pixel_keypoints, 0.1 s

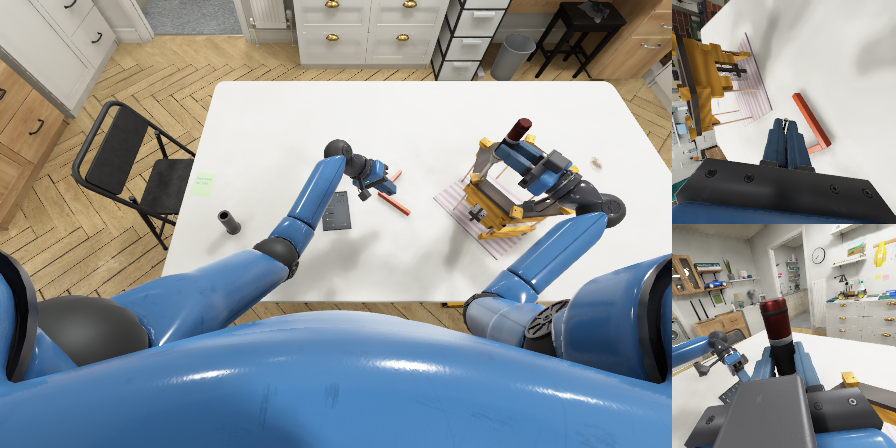R 401 -179 633, -65 -69 32, 76 -59 29, 29. L 168 -106 834, 73 33 60, -68 23 70, 7. Base. Head 0 64. Camera 826, 0 -44 -90

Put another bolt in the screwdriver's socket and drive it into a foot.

R715434505666389513671383500 L533422499558449490566439484 B500500500 E501500
